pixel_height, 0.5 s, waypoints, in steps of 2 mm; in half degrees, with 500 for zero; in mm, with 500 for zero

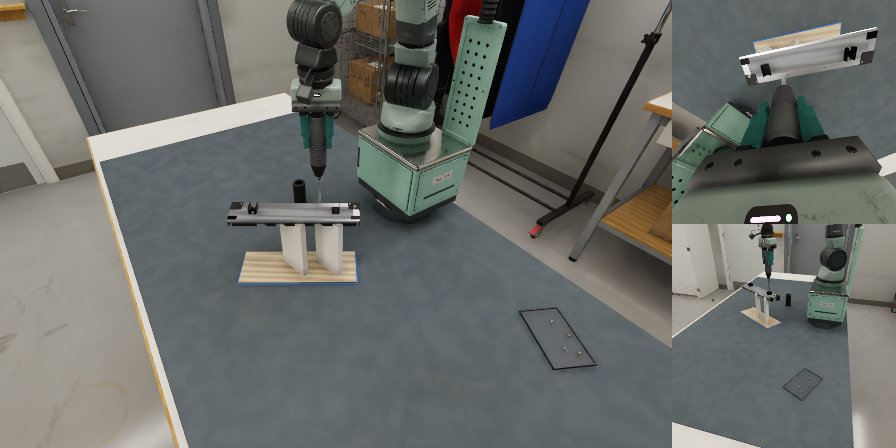R -38 366 707, 0 100 0, -100 0 -1, 37. Camera 1482, 0 65 76, 100 0 0

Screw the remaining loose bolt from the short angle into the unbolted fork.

R315141556500500500464
